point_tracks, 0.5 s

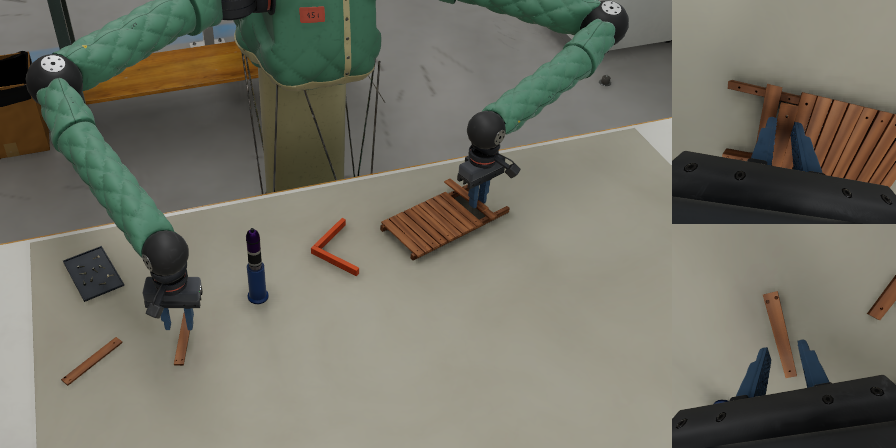R -332 210 1690, -1 74 68, -100 -1 -1, 36. L 351 -59 1984, 2 76 65, -82 38 -42, 20. Base. Camera 1357, 1 -74 -68
0: (170.5, 283.3, 1.609)
1: (191.1, 322.3, 1.690)
2: (164.6, 322.2, 1.690)
10: (481.6, 159.9, 1.905)
11: (470.7, 202.1, 1.975)
12: (482.9, 196.1, 1.992)
base: (0.000, 0.000, 0.000)

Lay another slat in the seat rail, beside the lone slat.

0: (172.2, 287.5, 1.620)
1: (192.6, 326.0, 1.702)
2: (166.3, 325.8, 1.701)
10: (483.1, 164.1, 1.907)
11: (472.9, 206.1, 1.977)
12: (483.8, 200.7, 1.992)
